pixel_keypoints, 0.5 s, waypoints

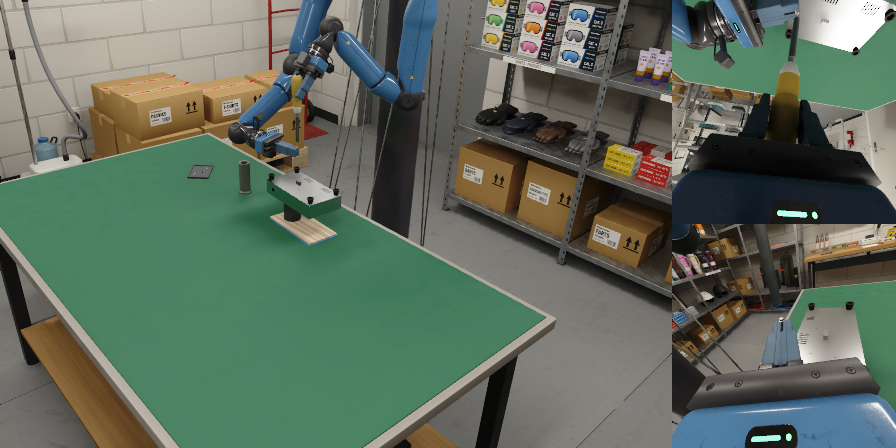R -135 -235 1987, 86 32 -39, -49 40 -77, 2. L -125 -403 1885, -50 87 2, 65 39 -66, 39. Base. Camera 965, 3 -88 -48

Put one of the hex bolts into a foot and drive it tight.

R428375500458390498457391502 L477257503459310510456307496 B500500500
